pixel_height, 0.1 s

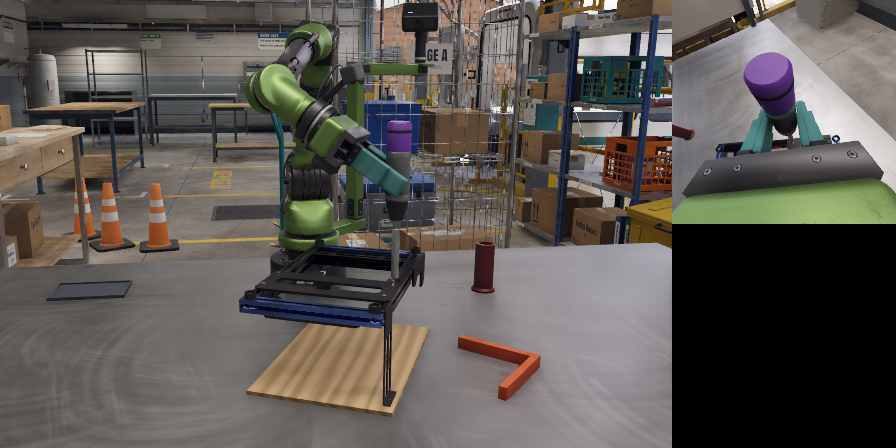R 84 140 867, 80 56 -22, -25 -2 -97, 35. Camera 431, 0 22 97, 100 0 0

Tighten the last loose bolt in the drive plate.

R395181291500500500491
